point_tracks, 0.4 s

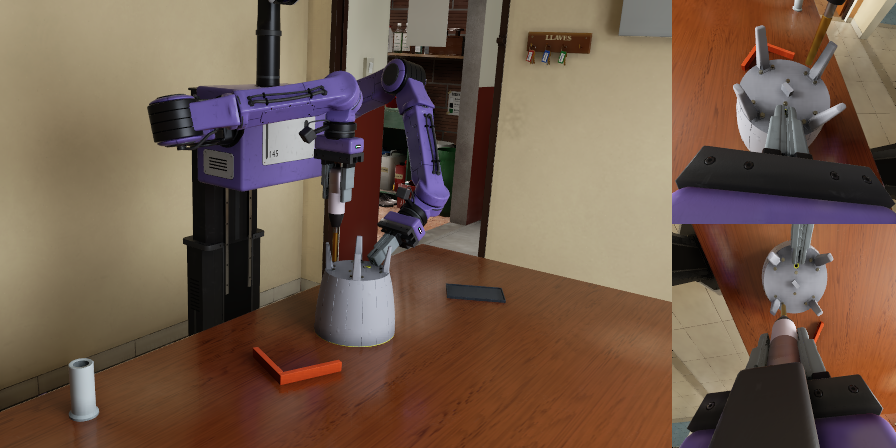R 2 -62 1433, -4 97 25, 80 18 -57, 36. L 89 76 1518, -63 67 -39, -67 -22 71, 2. Base. Camera 619, 4 -97 -26
0: (338.4, 136.7, 1.403)
1: (325.6, 191.4, 1.449)
2: (346.6, 195.6, 1.417)
10: (406.5, 221.2, 1.565)
11: (371.2, 255.6, 1.526)
12: (378.2, 258.0, 1.510)
base: (0.000, 0.000, 0.000)

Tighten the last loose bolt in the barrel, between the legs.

0: (362.5, 109.1, 1.404)
1: (351.0, 164.9, 1.447)
2: (368.4, 167.8, 1.421)
10: (406.4, 222.2, 1.566)
11: (370.6, 256.6, 1.528)
12: (378.8, 259.5, 1.510)
